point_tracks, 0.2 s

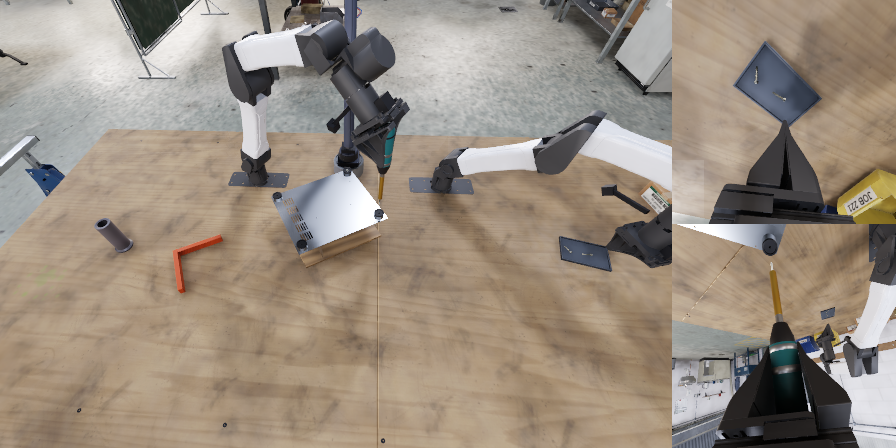R 103 -142 675, 61 73 32, 55 -67 50, 33. L 673 54 762, 3 62 79, 98 -17 9, 0. Camera 719, -4 -62 -78
0: (349.5, 110.8, 0.637)
1: (376.4, 164.4, 0.661)
2: (387.9, 150.6, 0.688)
10: (646.6, 213.4, 0.667)
11: (613.3, 244.1, 0.762)
12: (606.0, 245.6, 0.761)

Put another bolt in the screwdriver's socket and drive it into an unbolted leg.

0: (349.5, 110.8, 0.637)
1: (377.5, 163.1, 0.664)
2: (386.8, 151.9, 0.685)
10: (646.5, 213.4, 0.667)
11: (613.2, 244.1, 0.762)
12: (605.9, 245.6, 0.761)
